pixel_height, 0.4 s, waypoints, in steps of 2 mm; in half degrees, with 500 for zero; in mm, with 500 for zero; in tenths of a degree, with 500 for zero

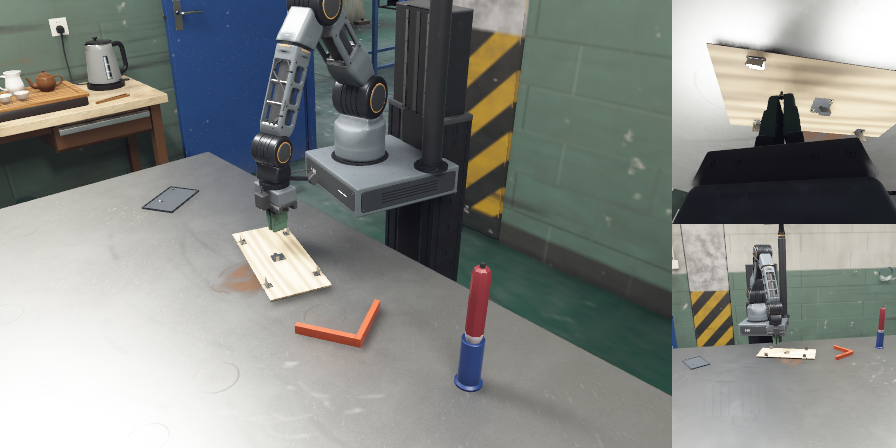R -148 655 1242, 1 100 1, 67 0 -75, 5. Base. Camera 1477, -1 47 88, 100 2 0

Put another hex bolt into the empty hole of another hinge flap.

R271220411500516500501 B500500500
